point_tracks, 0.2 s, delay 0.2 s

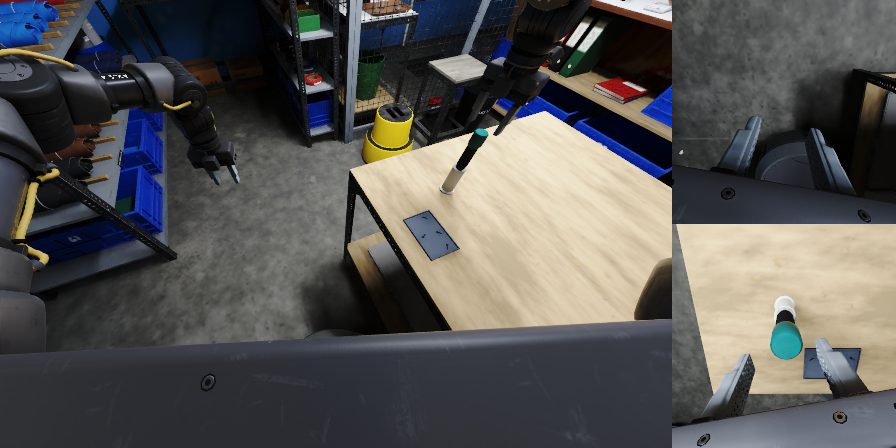R 374 -252 558, 0 54 84, 58 68 -44, 62. L -341 -139 701, 0 55 84, 99 -12 8, 46. Base. Camera 576, 0 -54 -84
0: (518.1, 67.5, 0.457)
1: (471.0, 114.0, 0.576)
2: (500.1, 130.0, 0.540)
10: (207.9, 146.7, 0.601)
11: (236.9, 177.6, 0.704)
12: (215.1, 179.8, 0.699)
base: (0.000, 0.000, 0.000)

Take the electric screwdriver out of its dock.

0: (509.4, 85.6, 0.485)
1: (467.1, 127.0, 0.603)
2: (492.5, 141.7, 0.569)
10: (208.0, 146.7, 0.601)
11: (236.9, 177.6, 0.704)
12: (215.1, 179.8, 0.699)
